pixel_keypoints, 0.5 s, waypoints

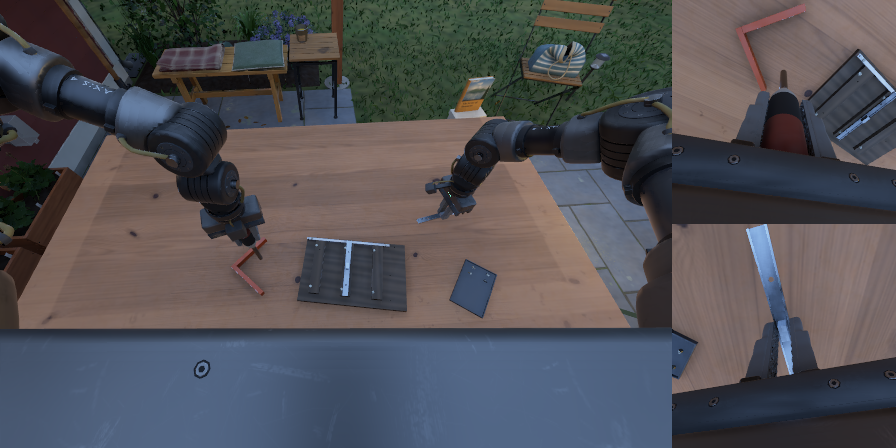R 338 -35 811, 0 50 87, -29 -83 48, 14. L -208 32 607, 0 49 87, 94 -30 17, 31. Base. Head 0 60. Camera 755, 0 -50 -87

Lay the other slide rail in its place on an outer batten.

R579466460568504467570494462 L393478499417516496404522502 E501500
